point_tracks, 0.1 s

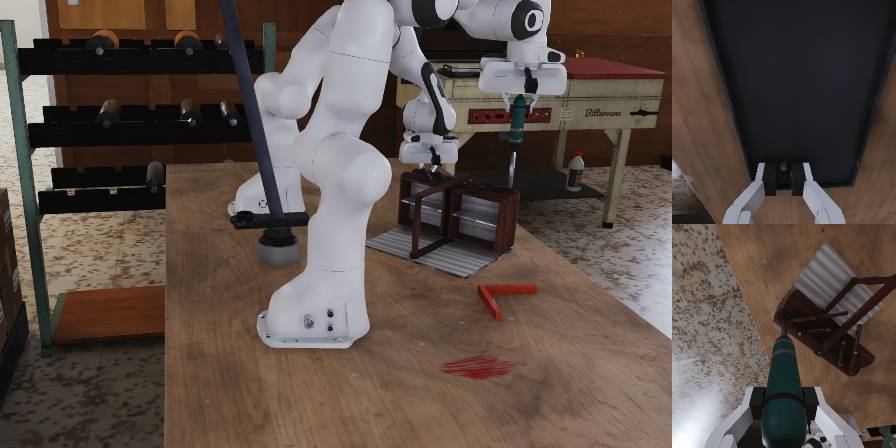R 440 -280 1692, -3 94 34, -100 -4 3, 30. L 314 -179 2429, -4 94 34, -99 1 -14, 12. Camera 674, 3 -94 -34
0: (524.2, 55.4, 1.651)
1: (528.8, 106.7, 1.691)
2: (507.7, 106.0, 1.693)
10: (428.9, 136.9, 2.389)
11: (421.6, 171.0, 2.427)
12: (430.6, 171.0, 2.432)

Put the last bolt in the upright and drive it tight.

0: (523.9, 57.8, 1.653)
1: (522.3, 108.8, 1.693)
2: (513.8, 108.5, 1.694)
10: (428.9, 133.6, 2.388)
11: (421.1, 167.8, 2.426)
12: (431.0, 167.8, 2.430)
